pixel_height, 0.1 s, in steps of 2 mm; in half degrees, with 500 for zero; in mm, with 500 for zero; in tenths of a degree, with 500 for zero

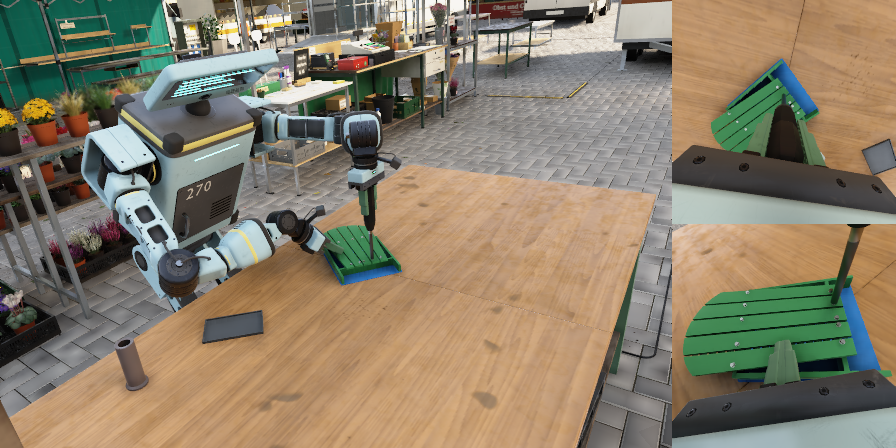R -53 678 1303, 70 64 32, 41 0 -91, 0. L 44 529 1251, 1 100 0, -58 0 -81, 32. Base. Camera 1484, -4 41 91, 100 9 0

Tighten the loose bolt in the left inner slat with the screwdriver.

R338250402500500501500 L368209475500500500468 B500500500
